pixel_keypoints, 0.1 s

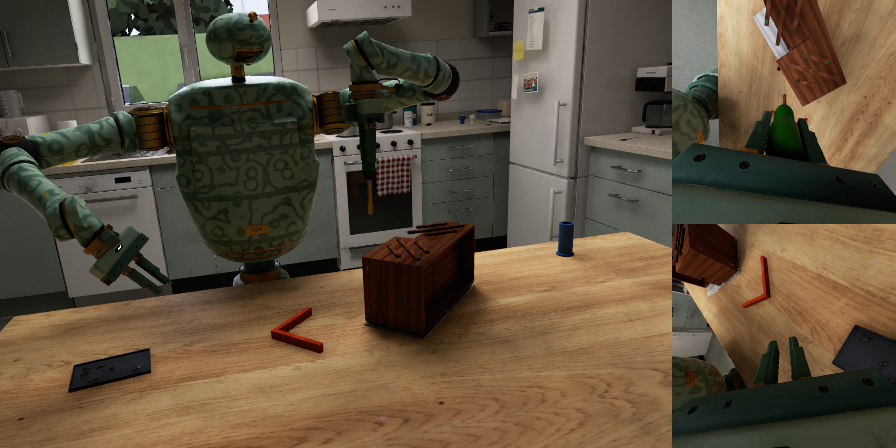R -359 122 1033, 70 64 33, -37 71 -59, 16. L 70 -148 1107, 6 96 28, 20 26 -94, 35. Base. Camera 538, -7 -96 -28

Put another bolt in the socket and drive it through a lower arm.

R271537495322590495310609497 L553313512557398516551394507
